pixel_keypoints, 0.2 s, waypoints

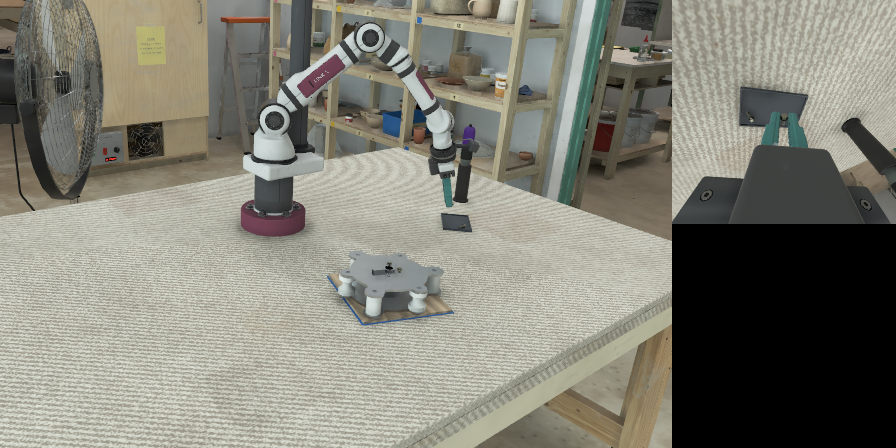R 309 -65 1800, 18 80 57, -4 -57 82, 11. Camera 1419, 6 -93 -37

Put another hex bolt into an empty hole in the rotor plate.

R605408493608466497608458493
